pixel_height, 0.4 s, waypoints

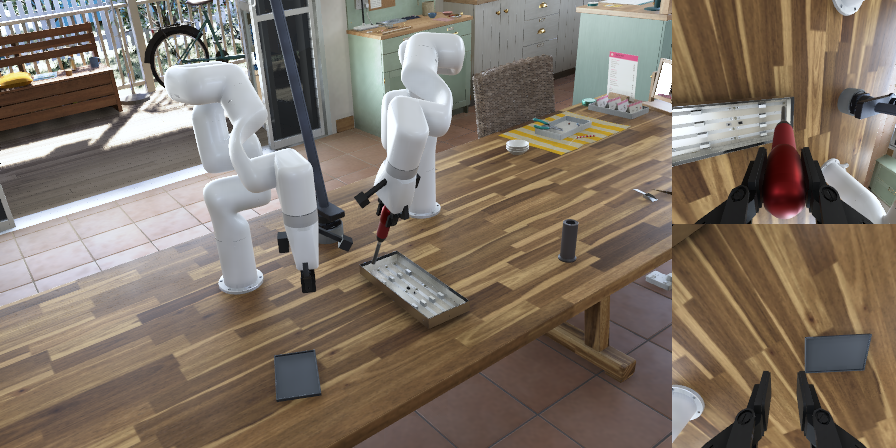R -128 749 1193, 0 100 0, 6 0 -100, 27. L 71 687 1371, -21 91 35, -46 -40 79, 35. Camera 920, -4 46 89, 100 8 0

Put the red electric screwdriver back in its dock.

R307278171 L389211235501497499465
